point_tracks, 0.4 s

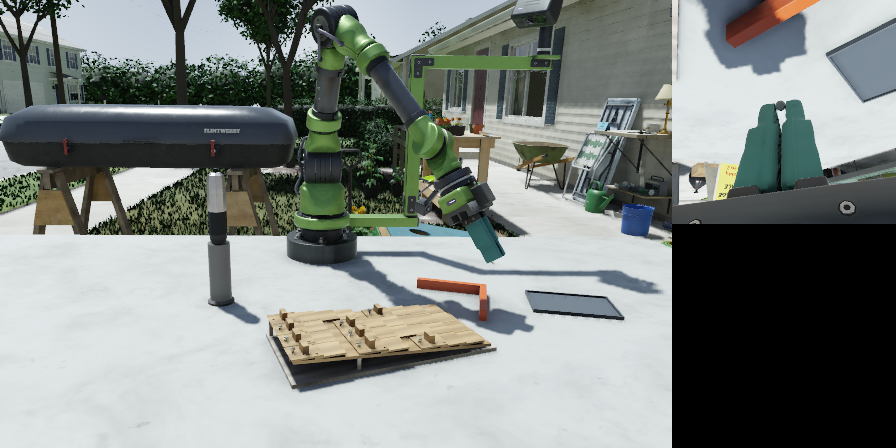R 270 50 853, 45 88 -13, 60 -19 78, 6. Camera 359, 1 -97 -24
0: (458.4, 190.8, 0.869)
1: (489.4, 253.8, 0.843)
2: (494.9, 250.2, 0.864)

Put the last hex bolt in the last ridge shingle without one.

0: (422.5, 182.4, 0.855)
1: (430.0, 252.0, 0.834)
2: (442.7, 250.1, 0.845)
